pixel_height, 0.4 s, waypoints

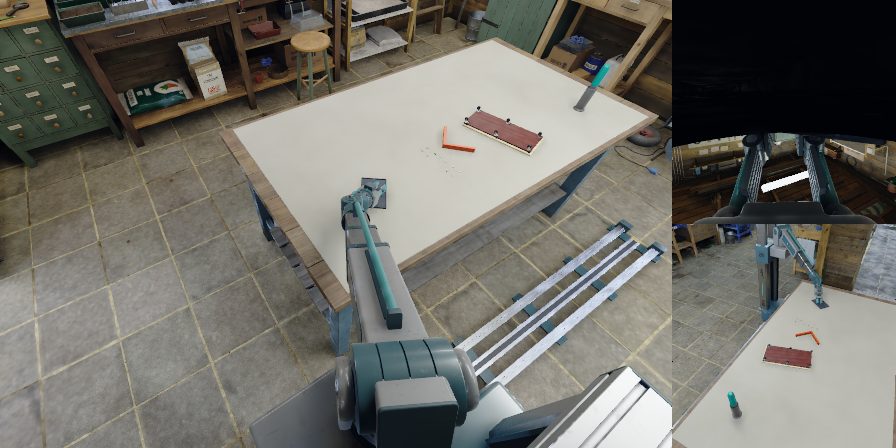R 161 875 841, 49 39 78, -85 1 52, 20. Base. Camera 902, 0 79 61, 100 0 0

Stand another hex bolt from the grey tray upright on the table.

R379186028500503500490 B500500500
